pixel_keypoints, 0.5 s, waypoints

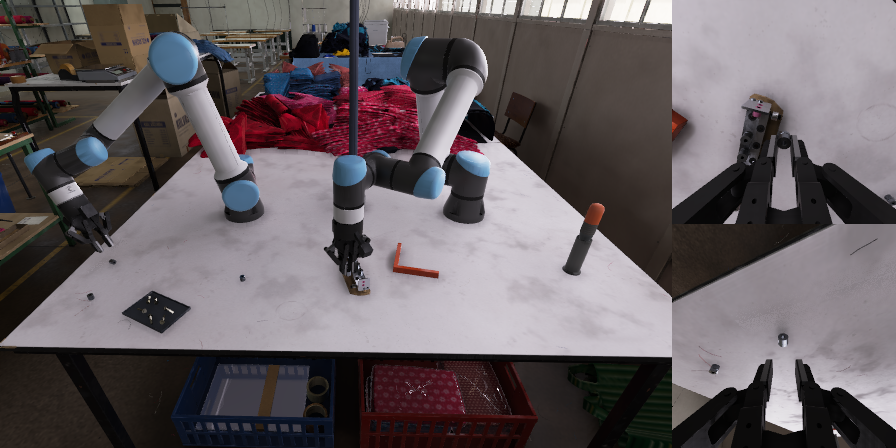R -717 56 1102, 40 85 33, 39 -48 78, 26. L 30 110 965, 0 86 52, -87 26 -42, 15. Camera 686, -1 -85 -52

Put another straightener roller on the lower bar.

R242475500260532500273520500 L528502515523559518531555512
